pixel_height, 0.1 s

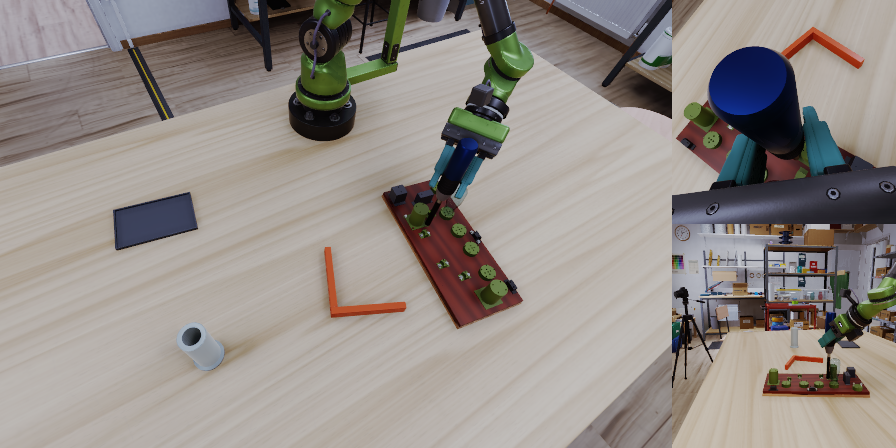R 223 443 390, -37 65 -66, -87 0 49, 36. Camera 588, 6 83 56, 100 -7 0

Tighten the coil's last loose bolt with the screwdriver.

R446186142500500500464
